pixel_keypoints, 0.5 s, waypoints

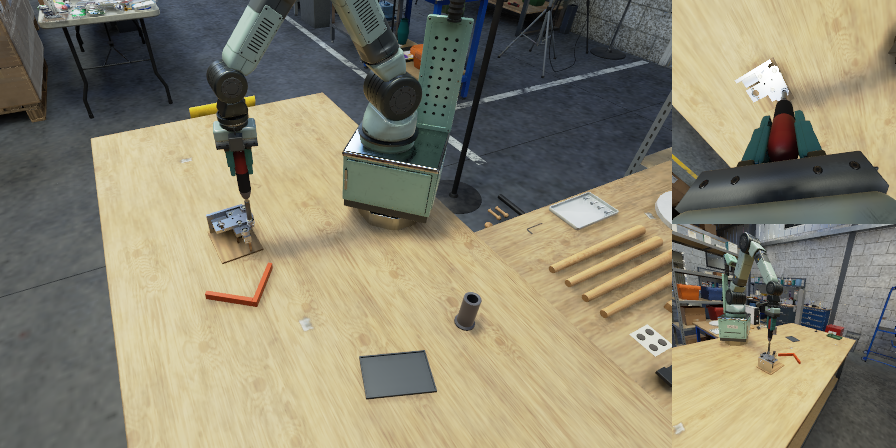R -233 -137 1053, -1 73 68, 98 -12 15, 31. Camera 841, 1 -75 -66

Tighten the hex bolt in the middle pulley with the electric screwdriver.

R398351500401416502410415497
